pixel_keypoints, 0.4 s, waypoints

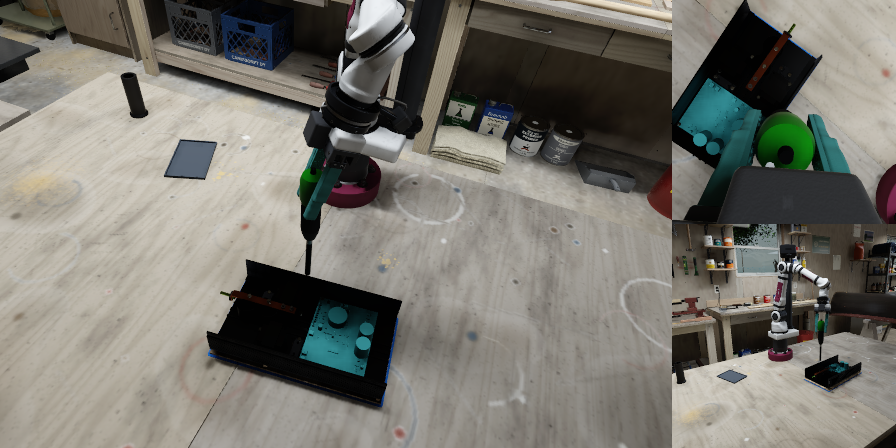R -41 -35 611, -37 70 61, -26 -71 65, 37. Camera 1432, 8 -69 -72

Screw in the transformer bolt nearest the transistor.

R476348483450467494445440476
